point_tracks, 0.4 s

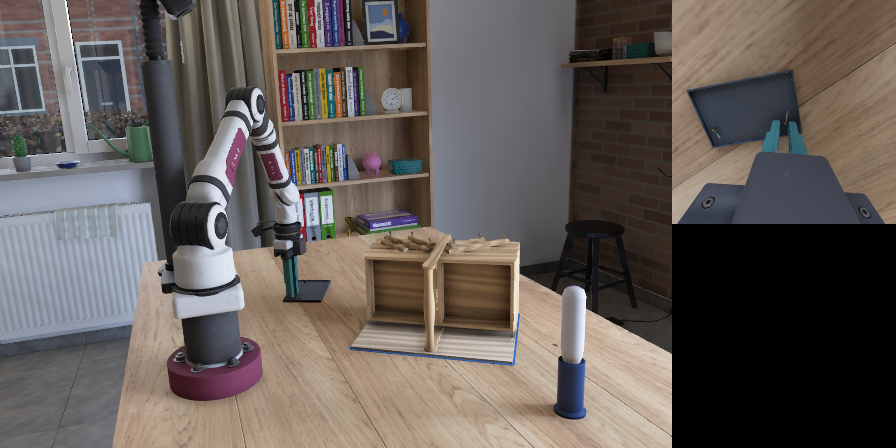R -108 166 1476, 6 97 23, -42 23 -88, 12. Camera 523, -6 -97 -23
0: (287.6, 243.2, 1.448)
1: (294.5, 287.6, 1.490)
2: (288.2, 291.9, 1.462)

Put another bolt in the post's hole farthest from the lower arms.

0: (286.4, 238.7, 1.444)
1: (294.6, 283.0, 1.488)
2: (287.2, 288.0, 1.455)
